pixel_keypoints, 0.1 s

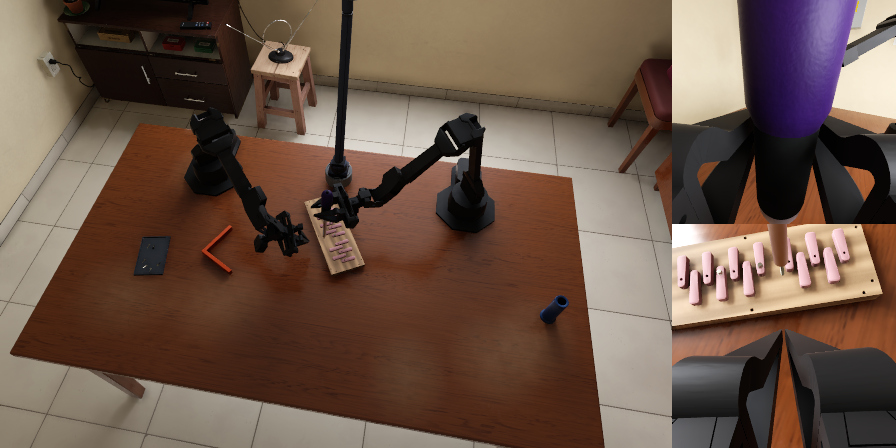R -100 57 1561, 58 31 76, 24 82 -52, 2. L -60 -39 1429, -95 22 -23, -31 -79 53, 29. Camera 1395, -1 -55 -83

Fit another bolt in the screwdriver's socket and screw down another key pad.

R457498510479514507480519511 L522467507484474509487489513
